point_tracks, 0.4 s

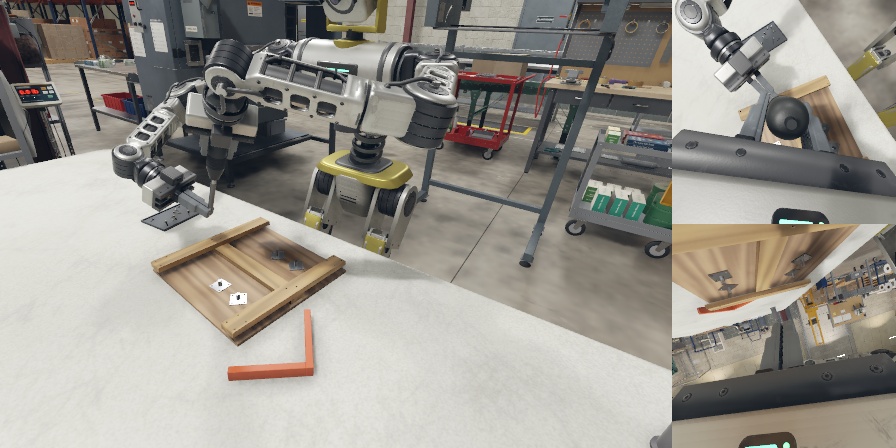R -286 -30 768, 85 52 -5, 36 -51 78, 2. L -227 -142 669, -38 36 85, 92 8 37, 36. Base. Camera 481, 4 -87 -48
0: (160.3, 181.1, 0.774)
1: (202.1, 211.7, 0.760)
2: (208.5, 206.9, 0.777)
10: (223.0, 109.2, 0.567)
11: (231.6, 151.4, 0.680)
12: (201.1, 146.7, 0.659)
base: (0.000, 0.000, 0.000)

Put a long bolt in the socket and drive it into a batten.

0: (160.4, 180.8, 0.774)
1: (202.5, 211.1, 0.760)
2: (208.5, 206.7, 0.776)
10: (235.4, 111.0, 0.577)
11: (227.1, 148.4, 0.683)
12: (204.0, 150.4, 0.655)
